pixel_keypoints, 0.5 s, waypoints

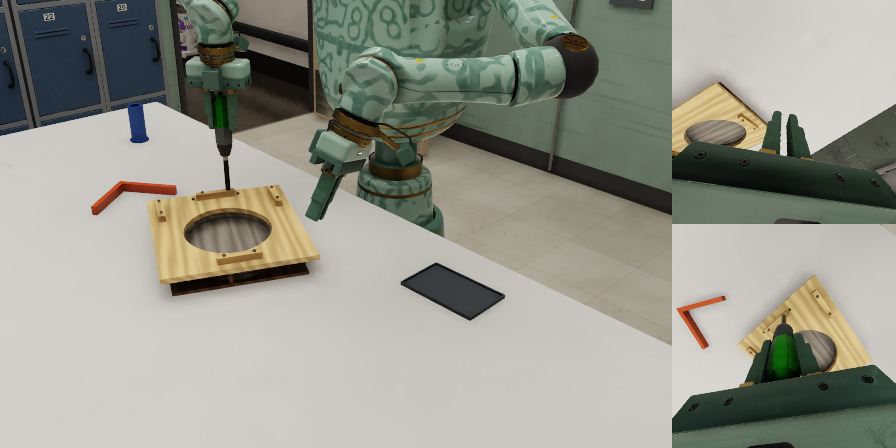R -219 -196 1338, 0 88 47, 98 9 -17, 30. L -29 -20 1033, -40 88 28, -34 14 -93, 9. Base. Camera 1402, 0 -89 -46

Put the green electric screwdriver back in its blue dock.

R382258502378350501395352502 L512371499475482498484477502 B500500499
